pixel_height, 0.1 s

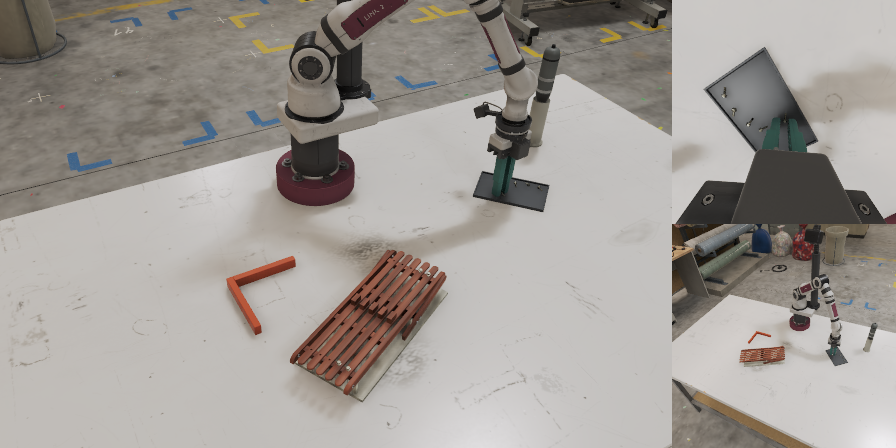R 352 812 1120, 1 100 0, -84 0 -54, 11. Camera 827, 0 63 78, 100 0 0

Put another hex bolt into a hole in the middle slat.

R500187015500500500489
